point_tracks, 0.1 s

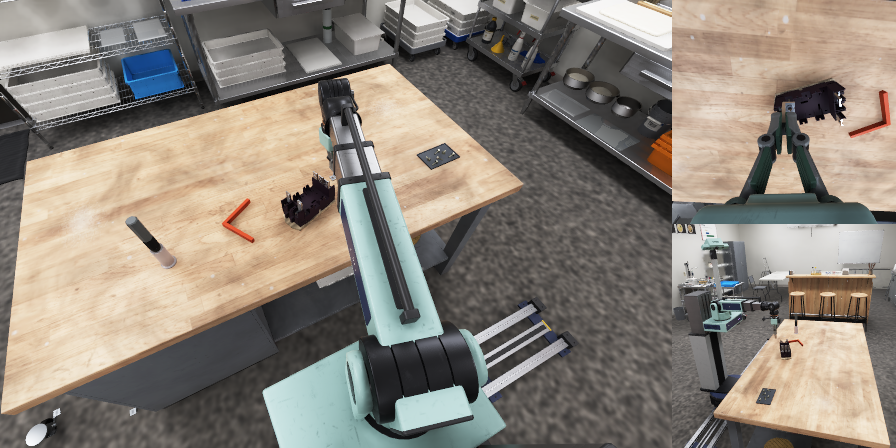R -2 -173 931, 1 58 82, -84 45 -31, 4. Base. Camera 899, 0 -58 -82
0: (334.0, 131.3, 0.833)
1: (337.8, 162.8, 0.935)
2: (331.0, 166.0, 0.927)
base: (0.000, 0.000, 0.000)

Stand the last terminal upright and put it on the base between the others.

0: (310.4, 124.8, 0.803)
1: (316.2, 158.1, 0.904)
2: (310.6, 161.3, 0.897)
